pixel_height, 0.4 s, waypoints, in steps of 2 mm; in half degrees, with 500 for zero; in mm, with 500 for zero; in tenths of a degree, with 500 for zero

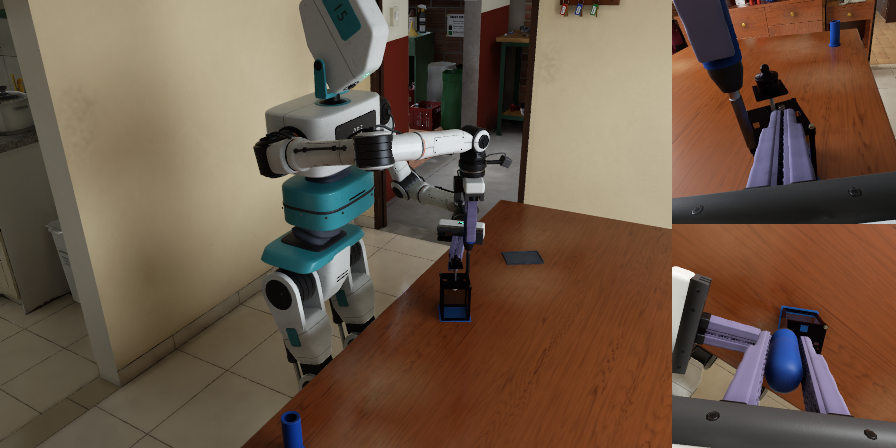R 315 716 1486, 0 100 0, -8 0 -100, 31. L 275 813 1494, -31 27 -91, -95 0 32, 2. Base. Camera 1700, -2 41 91, 100 5 0

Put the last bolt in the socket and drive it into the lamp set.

R469234490501501500490 L452266443500500500499 B500500500
